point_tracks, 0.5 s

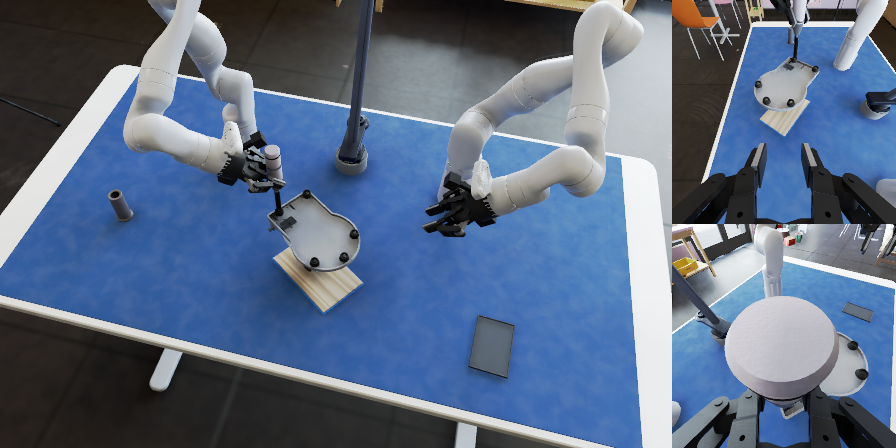R -145 -111 1283, 72 21 66, 27 79 -55, 34. L 214 -13 1199, -71 26 66, 24 -78 57, 39. Camera 1309, 2 -59 -81
0: (228.4, 160.3, 1.204)
1: (270.0, 166.5, 1.298)
2: (275.0, 183.9, 1.268)
10: (482.8, 200.9, 1.120)
11: (435.8, 206.5, 1.216)
12: (432.0, 227.5, 1.182)

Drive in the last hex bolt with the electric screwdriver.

0: (228.2, 159.7, 1.203)
1: (271.3, 171.5, 1.287)
2: (273.2, 177.9, 1.276)
10: (482.9, 200.9, 1.120)
11: (435.9, 206.5, 1.216)
12: (432.1, 227.5, 1.182)
